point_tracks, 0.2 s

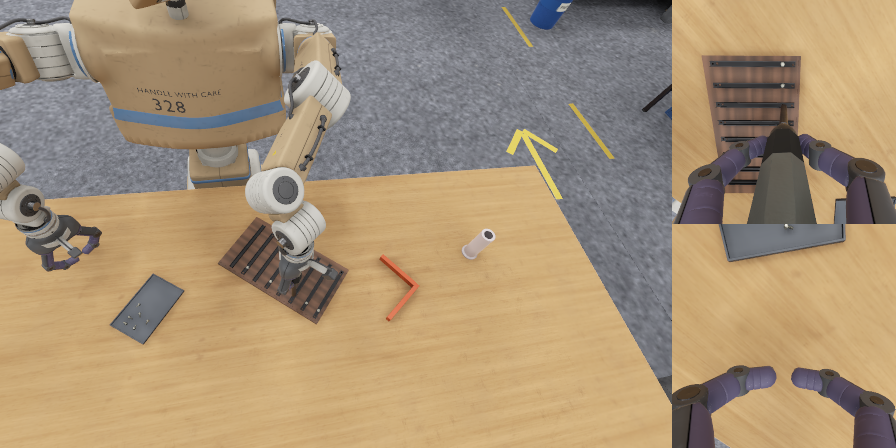R -588 76 785, -12 49 86, -60 66 -46, 12, tips 0 -15 130, 0 14 130. L -92 117 754, -14 48 87, -45 75 -48, 23, tips 0 19 145, 0 -20 146. Base. Camera 1637, 12 -49 -86
0: (50.7, 231.7, 0.681)
1: (88.4, 251.0, 0.792)
2: (75.5, 260.6, 0.777)
3: (0.000, -0.015, 0.130)
4: (0.000, 0.014, 0.130)
10: (295.5, 254.2, 0.649)
11: (288.7, 283.6, 0.743)
12: (298.4, 267.8, 0.764)
13: (0.000, 0.019, 0.145)
14: (0.000, -0.020, 0.146)
base: (0.000, 0.000, 0.000)

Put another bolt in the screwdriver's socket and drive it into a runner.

0: (50.7, 231.6, 0.681)
1: (88.4, 251.0, 0.792)
2: (75.6, 260.5, 0.777)
3: (0.000, -0.015, 0.129)
10: (296.7, 254.2, 0.654)
11: (291.4, 280.6, 0.751)
12: (297.7, 270.3, 0.764)
13: (0.000, -0.004, 0.134)
14: (0.000, 0.013, 0.130)
